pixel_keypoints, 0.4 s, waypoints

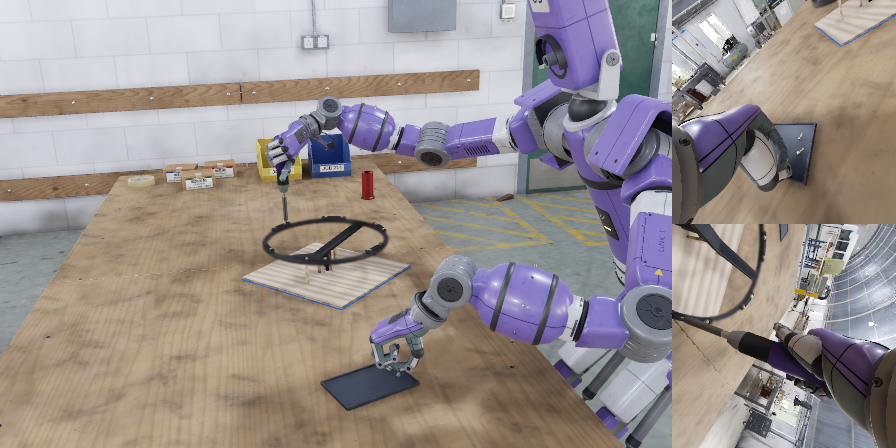R -189 -158 1666, -90 40 18, -1 39 -92, 0, tips 65 96 79, 21 38 84, 5 28 66, -11 25 53. L 104 262 1161, 4 95 32, 93 8 -36, 0, tips 17 -40 106, 19 -50 107, 6 -45 63, -10 -43 55. Base. Camera 646, -4 -95 -32

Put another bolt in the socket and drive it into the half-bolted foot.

R466376498t499500501i501499493m500503492r500503498 L557628500t502487492i503511493m500500500r500501501 B500500500
